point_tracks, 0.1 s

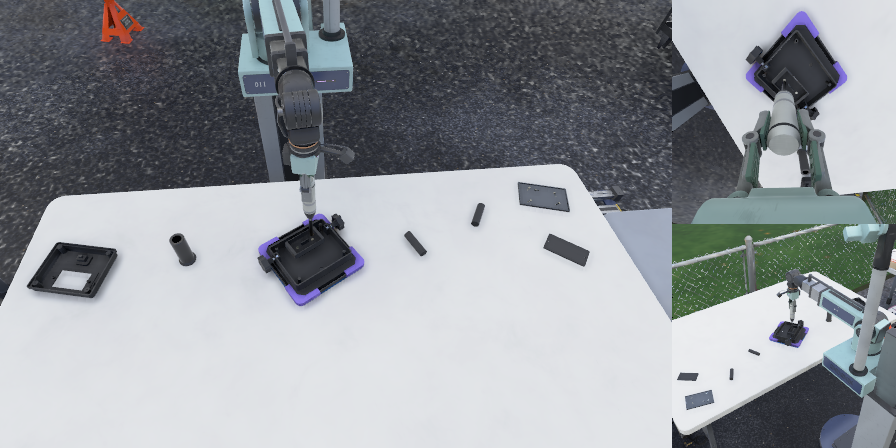R -66 -82 947, 0 61 79, -10 79 -61, 34. Base. Camera 949, 0 -61 -79
0: (304.1, 150.6, 0.852)
1: (308.8, 180.4, 0.963)
2: (305.7, 197.0, 0.930)
base: (0.000, 0.000, 0.000)

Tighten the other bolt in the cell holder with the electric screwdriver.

0: (303.7, 145.4, 0.840)
1: (307.6, 181.4, 0.941)
2: (306.4, 187.5, 0.928)
